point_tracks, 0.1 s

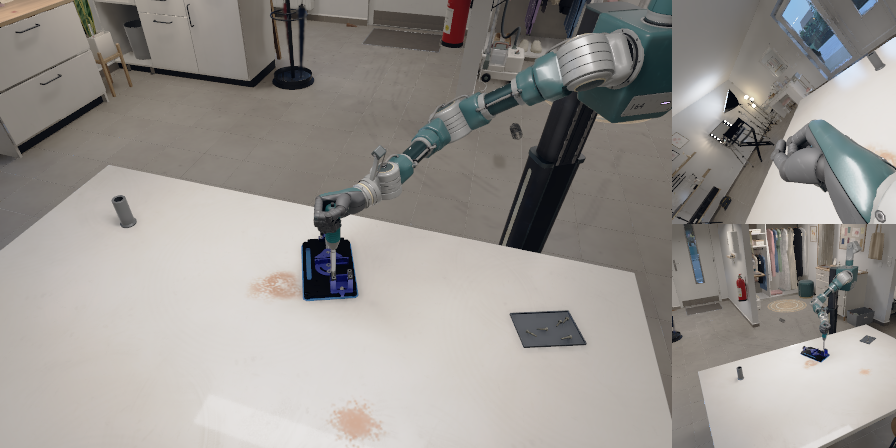R -25 13 903, -21 71 -67, -98 -14 16, 0, tips 35 65 102, 20 40 65, 5 37 68, -9 30 66, -21 28 65. Base. Camera 886, 0 -75 -66
0: (335.2, 190.7, 0.983)
1: (327.9, 229.8, 0.901)
2: (318.5, 228.4, 0.904)
3: (0.035, 0.065, 0.102)
4: (0.020, 0.040, 0.065)
5: (0.005, 0.037, 0.068)
6: (-0.009, 0.030, 0.066)
7: (-0.021, 0.028, 0.065)
base: (0.000, 0.000, 0.000)

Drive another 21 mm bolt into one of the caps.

0: (335.5, 190.8, 0.984)
1: (328.2, 230.2, 0.902)
2: (318.9, 228.8, 0.906)
3: (0.034, 0.065, 0.102)
4: (0.020, 0.046, 0.058)
5: (0.006, 0.042, 0.056)
6: (-0.010, 0.041, 0.052)
7: (-0.022, 0.041, 0.048)
